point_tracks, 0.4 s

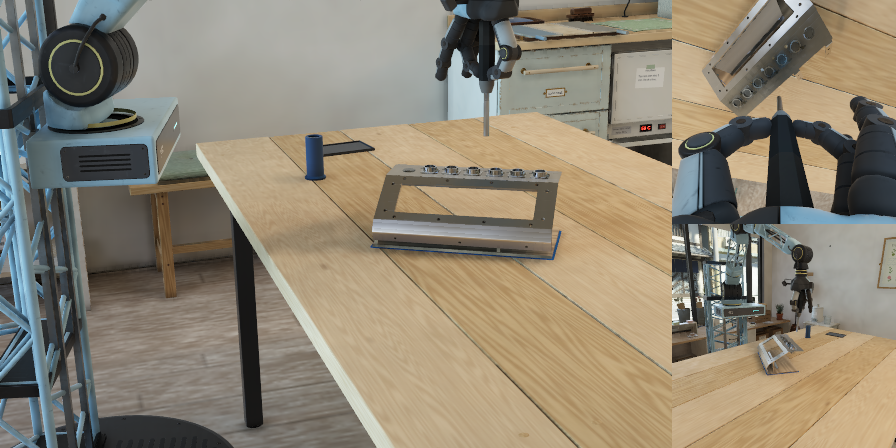R 271 -269 1805, 0 95 31, -48 -27 83, 21, tips 0 -26 158, 30 95 177, 0 19 160, -30 95 176. Camera 579, -3 -95 -31
0: (487.0, 8.5, 1.768)
1: (490.9, 77.2, 1.788)
2: (477.0, 73.9, 1.822)
3: (0.000, -0.026, 0.158)
4: (0.030, 0.095, 0.177)
5: (0.000, 0.019, 0.160)
6: (-0.030, 0.095, 0.176)

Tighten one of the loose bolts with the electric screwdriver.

0: (529.6, 22.1, 1.710)
1: (530.2, 92.2, 1.736)
2: (520.6, 89.8, 1.758)
3: (0.000, -0.014, 0.152)
4: (0.030, 0.095, 0.176)
5: (0.000, -0.001, 0.150)
